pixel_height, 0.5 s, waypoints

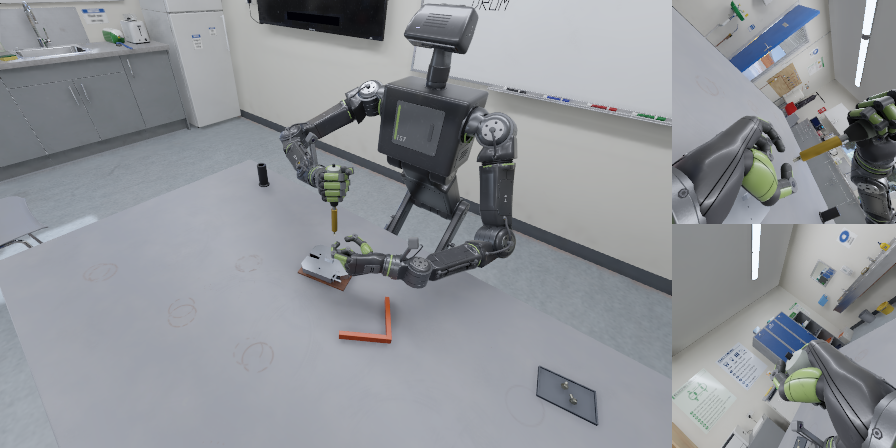R 59 370 630, 89 -20 -41, -45 -23 -86, 0, tips 35 63 103, 20 35 74, 5 34 73, -9 30 68, -20 29 64. L 21 558 625, -62 -9 78, 79 -3 62, 9, tips 18 -29 106, 19 -62 107, 7 -44 65, -10 -42 57, -22 -41 52. Base. Camera 714, 1 63 78, 100 -2 0

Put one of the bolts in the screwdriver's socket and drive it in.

R343175320504481503500t498510494i500507478m499507477r501512480l498509483 L355247154470503481502t500501500i499496500m500500509r500501506l500501506 B500500500
